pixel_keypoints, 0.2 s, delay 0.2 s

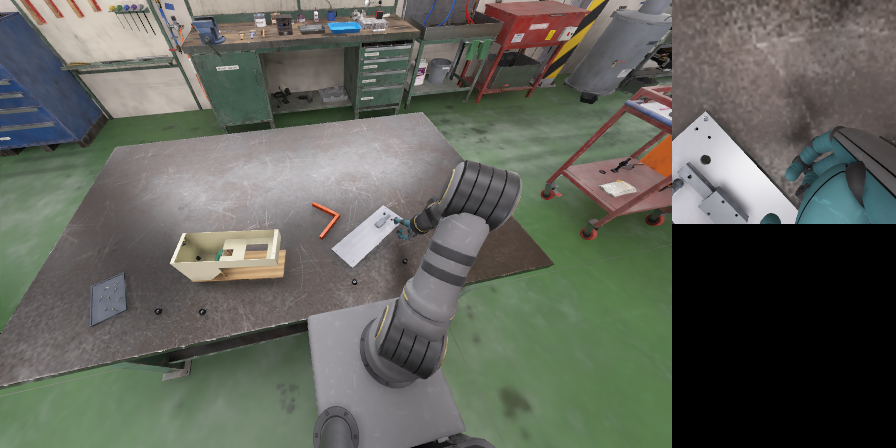R 219 13 831, -63 -20 75, 34 80 50, 20, tips 13 17 91, 14 62 92, 5 37 62. Base. Camera 1493, 0 -59 -81

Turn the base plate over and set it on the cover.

R577494493549490518556507506t500499500i500501500m500500500
